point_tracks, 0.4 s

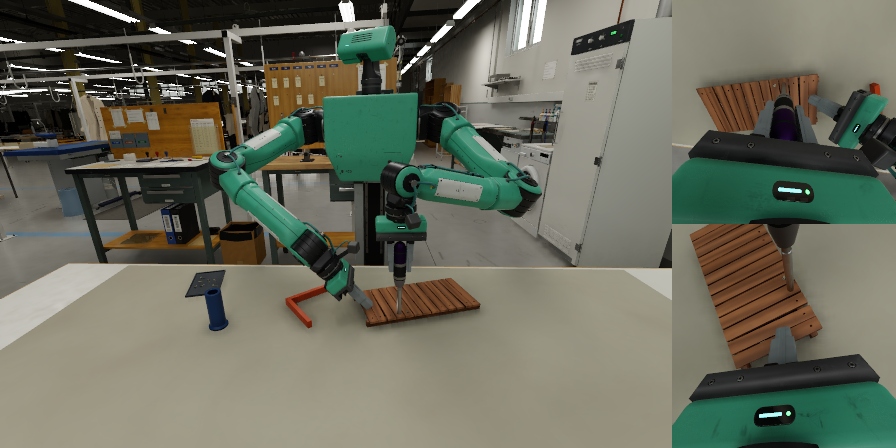R 80 205 843, 70 70 18, -10 34 -94, 0. L 152 100 776, 5 94 33, -99 2 10, 29. Base. Camera 515, -4 -94 -33
0: (333.6, 271.2, 0.822)
1: (366.0, 300.1, 0.852)
2: (365.9, 304.5, 0.834)
10: (399.5, 217.2, 0.737)
11: (388.3, 265.1, 0.779)
12: (409.3, 265.0, 0.774)
base: (0.000, 0.000, 0.000)

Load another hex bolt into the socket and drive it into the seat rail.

0: (333.9, 272.7, 0.823)
1: (365.9, 301.3, 0.856)
2: (365.9, 306.4, 0.834)
10: (400.5, 214.5, 0.734)
11: (394.9, 262.6, 0.775)
12: (403.6, 262.6, 0.773)
